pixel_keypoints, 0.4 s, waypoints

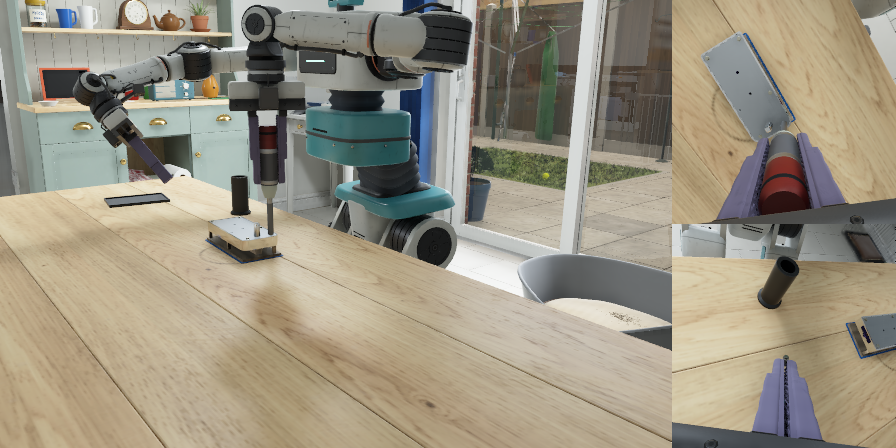R -388 -108 1410, 65 76 4, 13 -6 -99, 2. L -120 -85 1110, 0 96 26, 98 -5 19, 31. Base. Camera 1112, 0 -97 -26

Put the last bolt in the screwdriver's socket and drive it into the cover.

R300379482339433470337432474 L431329501439430498427430503 B500500500
